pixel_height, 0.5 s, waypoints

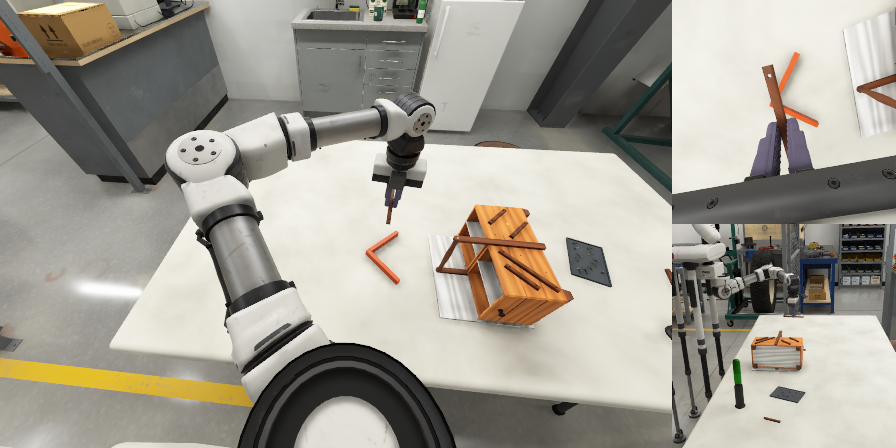R 140 448 464, 0 100 0, 97 0 -23, 9. Base. Head 5 49. Camera 656, 0 76 65, 100 0 0

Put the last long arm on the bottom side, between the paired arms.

R475203216499560499499
